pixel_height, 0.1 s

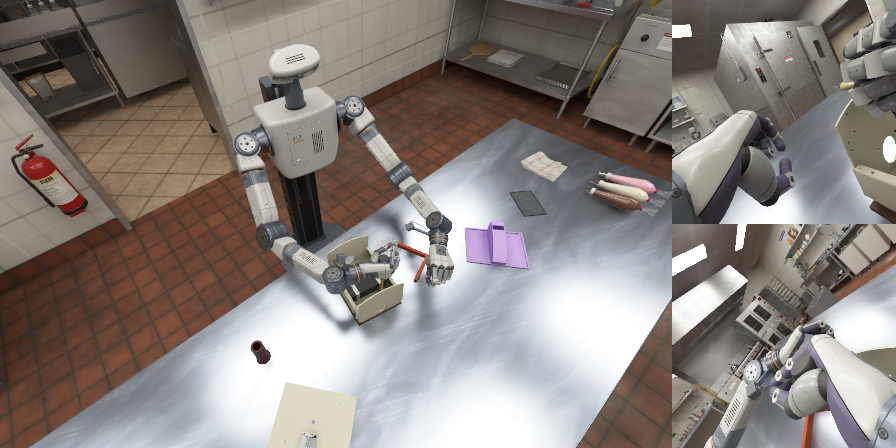R 135 866 645, 59 -3 81, 81 -6 -59, 0, tips 18 31 123, 22 43 123, 5 41 122, -10 39 73, -22 38 72. L 241 948 546, -24 75 -62, -2 64 77, 3, tips 17 -34 107, 18 -60 108, 6 -43 74, -10 -40 66, -21 -39 59. Base. Camera 1075, -5 75 66, 100 7 0

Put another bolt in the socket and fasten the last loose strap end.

R393247207499500500500t500504500i498497498r500502492l501502488 L428285127500500500501t500501500i500500500m500500500r500500500l500500500 B500500500
